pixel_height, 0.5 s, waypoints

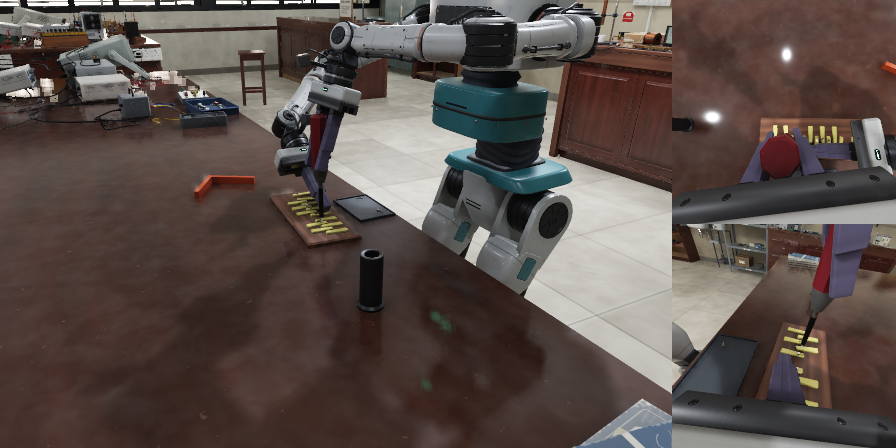R -27 455 1137, 40 58 -71, -87 0 -49, 0. L -43 329 1069, -27 95 -16, -52 0 86, 33. Base. Camera 489, 0 40 91, 100 0 0

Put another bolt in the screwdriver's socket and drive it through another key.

L315161161500500500467 B500500500
